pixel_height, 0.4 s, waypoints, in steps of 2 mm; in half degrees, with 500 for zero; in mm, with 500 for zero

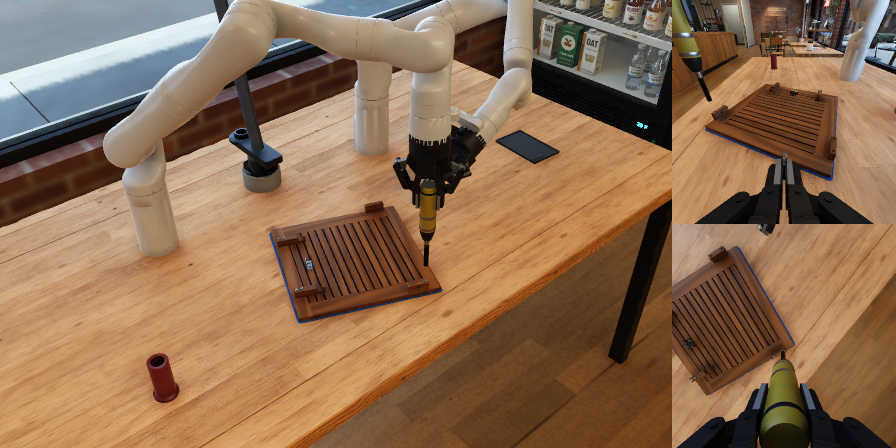R 147 765 1080, 3 100 2, 97 -2 -26, 33. L 192 906 1344, -69 47 -55, -62 -1 78, 2. Camera 1770, -2 61 80, 100 4 0

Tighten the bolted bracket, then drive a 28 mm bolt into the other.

R417166516510500487490 L432180432500500500499
